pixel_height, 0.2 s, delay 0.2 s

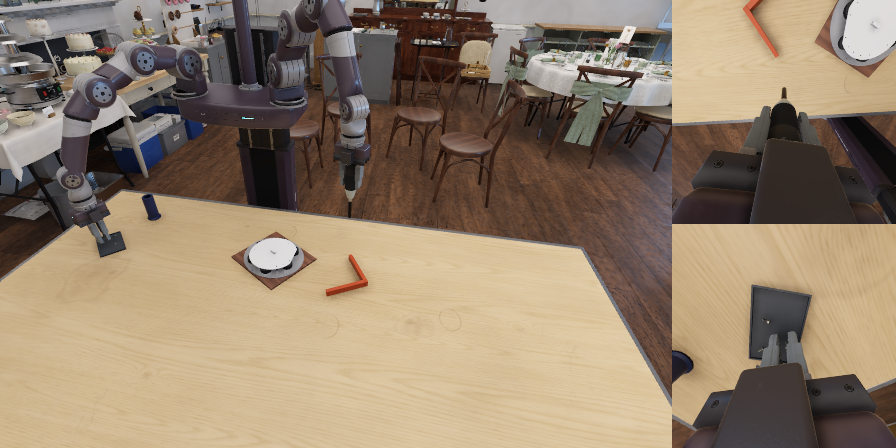R -781 751 921, 9 99 -7, -57 0 -82, 13. L 54 525 928, 0 100 -1, -90 1 44, 38. Base. Camera 782, 1 59 80, 100 -2 0

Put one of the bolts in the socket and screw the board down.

R103240018500498500501 L350180258500500500490 B500500500
